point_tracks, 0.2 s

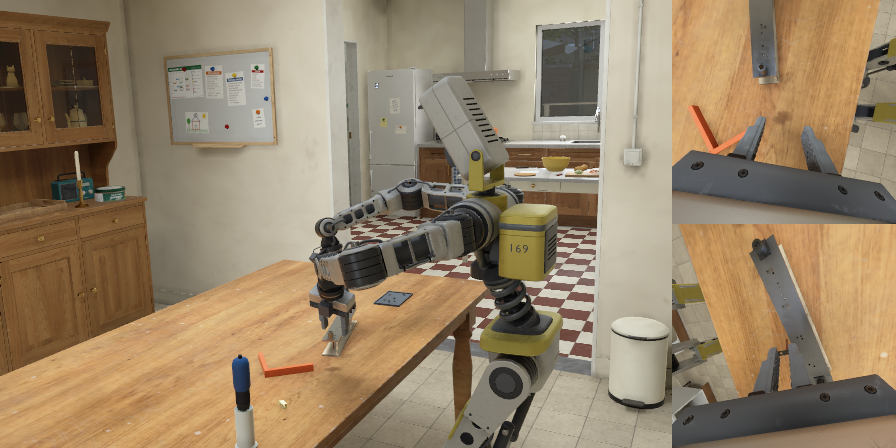R 21 214 1956, 24 97 2, -87 21 45, 14. L -3 273 1697, 7 81 58, 87 23 -43, 50. Base. Camera 1481, -4 -98 -19
0: (332.5, 255.1, 1.953)
1: (347.0, 292.4, 1.948)
2: (337.1, 294.2, 1.963)
10: (330.6, 292.2, 1.627)
11: (345.7, 330.4, 1.681)
12: (322.4, 322.4, 1.712)
base: (0.000, 0.000, 0.000)

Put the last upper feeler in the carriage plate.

0: (327.0, 259.4, 1.955)
1: (341.1, 296.0, 1.965)
2: (334.9, 297.3, 1.971)
10: (318.7, 300.1, 1.596)
11: (333.1, 342.6, 1.636)
12: (311.6, 333.0, 1.674)
